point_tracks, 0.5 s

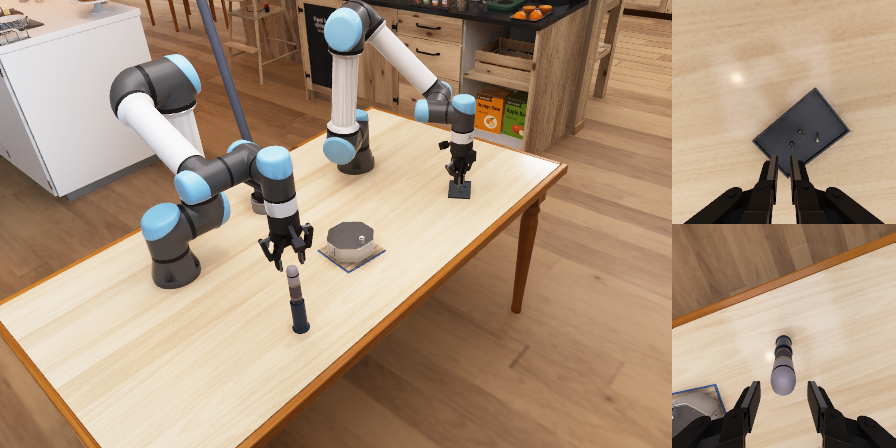R -114 88 1375, 8 82 57, -89 31 -32, 50. L 433 -162 1949, 7 81 58, 80 -39 46, 13. Camera 1093, -8 -81 -58
0: (282.7, 218.7, 1.306)
1: (301.9, 253.8, 1.386)
2: (275.9, 263.2, 1.364)
10: (460.5, 146.3, 1.880)
11: (461.8, 175.2, 1.957)
12: (455.2, 178.6, 1.942)

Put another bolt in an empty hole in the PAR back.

10: (462.3, 150.6, 1.899)
11: (463.7, 179.0, 1.976)
12: (457.9, 182.8, 1.959)
